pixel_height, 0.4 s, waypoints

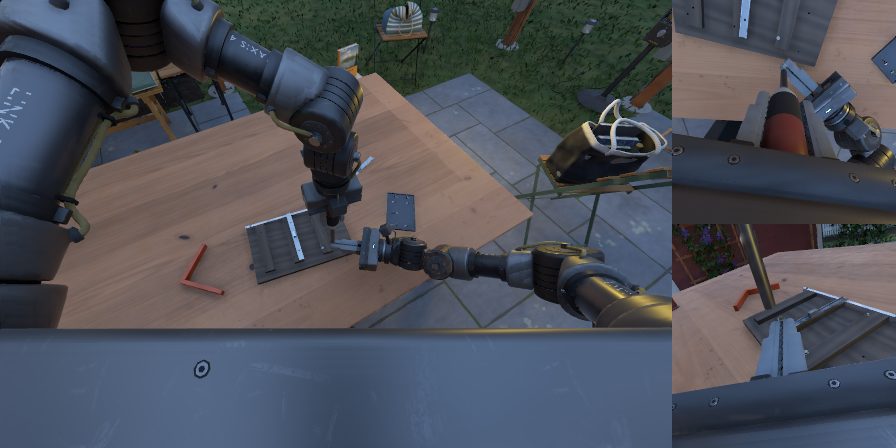R -2 657 311, -98 8 17, 17 1 99, 2. L -9 505 307, -1 100 0, 94 0 34, 32. Base. Head 0 60. Camera 752, 0 87 50, 100 0 0

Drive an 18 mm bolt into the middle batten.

R334244094500500500498 L331218243500500500479 B500500500 E501500
